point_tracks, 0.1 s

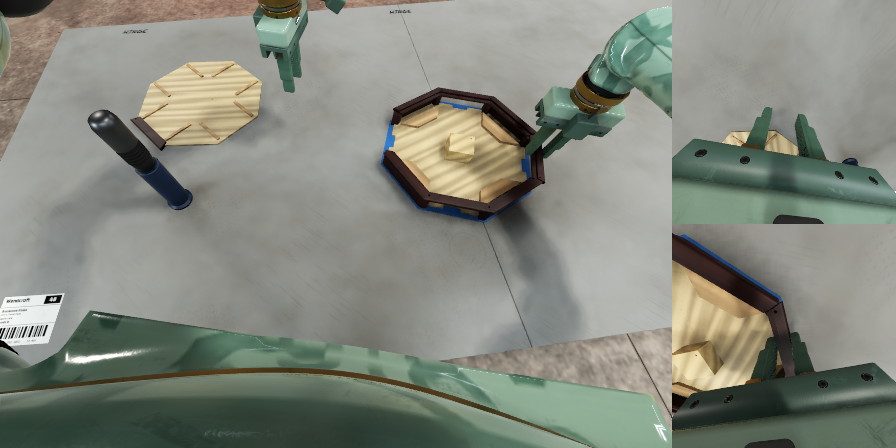R 410 -151 564, -2 43 90, 97 22 -8, 21. L -85 -284 543, 0 43 90, -24 88 -41, 34. Base. Camera 490, 0 -43 -90
0: (588.3, 99.3, 0.456)
1: (528.0, 146.4, 0.566)
2: (548.8, 150.4, 0.563)
10: (280.5, 7.2, 0.434)
11: (287.1, 86.1, 0.532)
12: (295.5, 67.8, 0.554)
base: (0.000, 0.000, 0.000)

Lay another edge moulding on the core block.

0: (586.2, 99.6, 0.456)
1: (527.1, 146.5, 0.567)
2: (546.3, 150.3, 0.564)
10: (280.4, 7.2, 0.434)
11: (287.1, 86.1, 0.532)
12: (295.5, 67.8, 0.554)
